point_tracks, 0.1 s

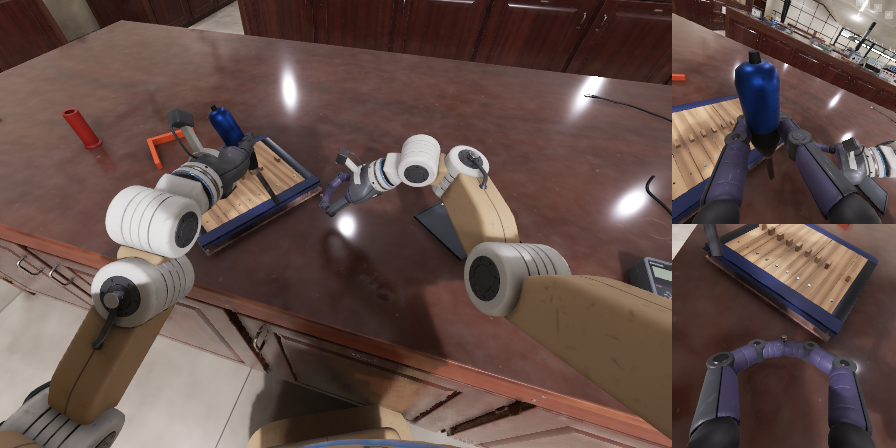R -29 -57 663, -72 21 66, 26 -80 54, 0, tips 0 -6 129, 0 5 130. L -142 -142 500, 20 -60 78, 92 -17 -36, 13, tips 0 -9 150, 0 -39 157. Base. Head -8 50. Camera 538, 0 -64 -77
0: (364.6, 180.8, 0.584)
1: (320.8, 200.8, 0.657)
2: (323.3, 194.0, 0.668)
3: (0.000, -0.006, 0.129)
4: (0.000, 0.005, 0.130)
10: (212.8, 170.9, 0.407)
11: (258.1, 135.1, 0.494)
12: (241.9, 140.5, 0.506)
13: (0.000, -0.009, 0.150)
14: (0.000, -0.039, 0.157)
base: (0.000, 0.000, 0.000)
head: (-0.141, 0.874)

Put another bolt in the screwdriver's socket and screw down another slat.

0: (356.5, 186.4, 0.581)
1: (309.5, 204.8, 0.646)
2: (312.0, 197.9, 0.657)
3: (0.000, -0.004, 0.129)
4: (0.000, -0.001, 0.126)
10: (211.6, 173.1, 0.405)
11: (252.1, 137.7, 0.495)
12: (242.4, 141.5, 0.502)
13: (0.006, -0.058, 0.108)
14: (-0.006, 0.025, 0.139)
head: (-0.140, 0.874)
